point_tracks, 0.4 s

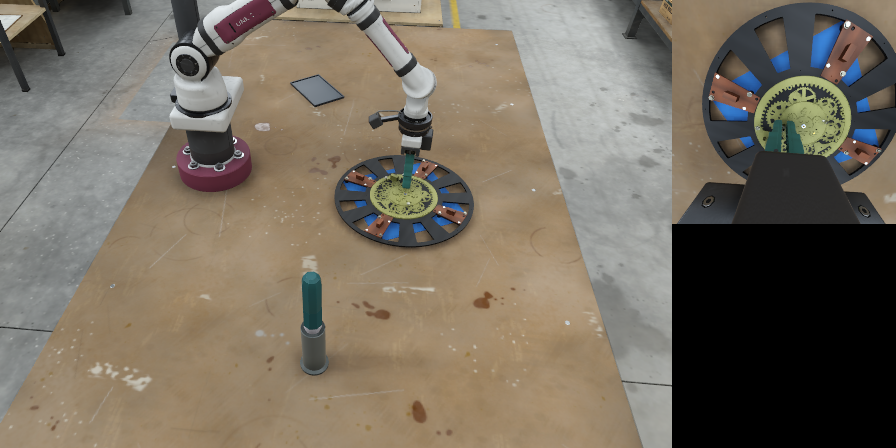R 160 -97 1221, -1 73 69, -20 67 -71, 6. Camera 1563, 0 -72 -69
0: (411.8, 135.1, 1.138)
1: (406.7, 176.2, 1.230)
2: (405.4, 183.3, 1.212)

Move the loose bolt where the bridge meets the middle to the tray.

0: (412.6, 130.3, 1.130)
1: (407.3, 172.3, 1.221)
2: (406.2, 178.8, 1.204)
